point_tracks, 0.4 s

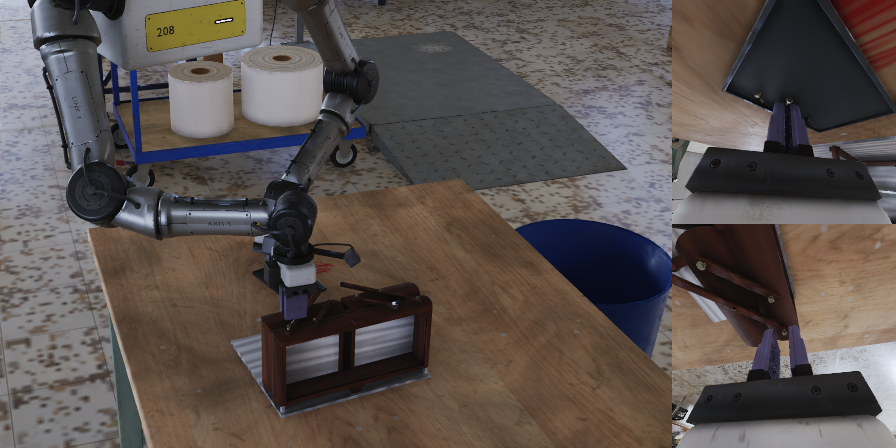R -73 144 1800, -2 89 46, 32 44 -84, 15. L -136 115 2261, -17 97 15, 91 21 -35, 4. Base. Camera 1174, 2 -89 -46
0: (292.6, 245.8, 1.745)
1: (289.7, 301.7, 1.815)
2: (295.5, 312.1, 1.786)
10: (280.9, 222.1, 2.243)
11: (277.2, 277.5, 2.257)
12: (267.1, 274.9, 2.265)
base: (0.000, 0.000, 0.000)

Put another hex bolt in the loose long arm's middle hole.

0: (292.6, 245.7, 1.744)
1: (289.6, 301.6, 1.815)
2: (295.5, 312.1, 1.785)
10: (281.1, 223.0, 2.244)
11: (277.0, 278.4, 2.257)
12: (267.6, 276.0, 2.266)
